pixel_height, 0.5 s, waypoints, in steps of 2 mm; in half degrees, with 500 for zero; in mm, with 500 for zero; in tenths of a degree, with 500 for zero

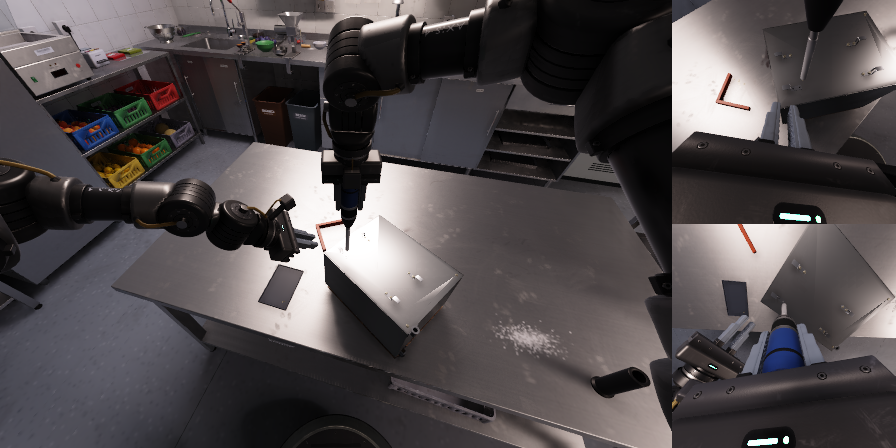R 29 378 415, 0 100 1, 100 0 1, 37. L -62 495 405, 64 67 36, 33 19 -93, 12. Base. Camera 1521, 0 73 68, 100 0 0

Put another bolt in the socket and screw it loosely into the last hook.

R348205568500500500464 L310240513
